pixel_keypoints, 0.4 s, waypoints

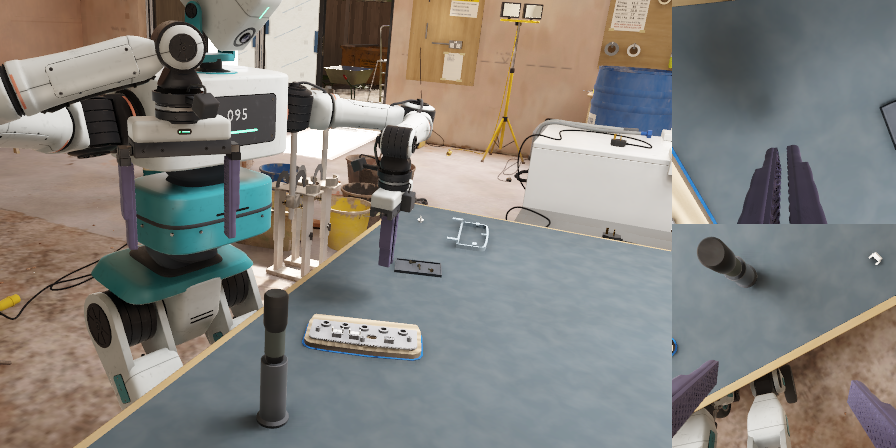R -220 14 847, -6 94 32, -88 10 -46, 128. L 107 75 1265, -5 91 40, 41 -35 84, 8. Base. Camera 566, 6 -94 -33

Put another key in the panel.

R345389500 L561457559554527559556536554
